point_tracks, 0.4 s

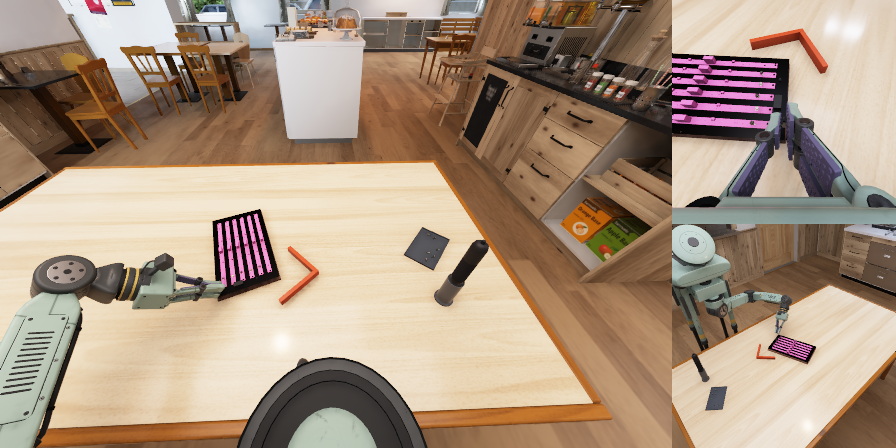R -303 159 558, 66 25 71, 45 63 -63, 6. Base. Head -2 45. Camera 567, 0 -71 -71
0: (153.7, 284.1, 0.472)
1: (212.6, 282.7, 0.566)
2: (213.7, 291.2, 0.549)
base: (0.000, 0.000, 0.000)
head: (-0.035, 0.787)

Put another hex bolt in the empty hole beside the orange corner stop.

0: (185.9, 268.5, 0.462)
1: (226.5, 273.0, 0.574)
2: (231.7, 278.1, 0.563)
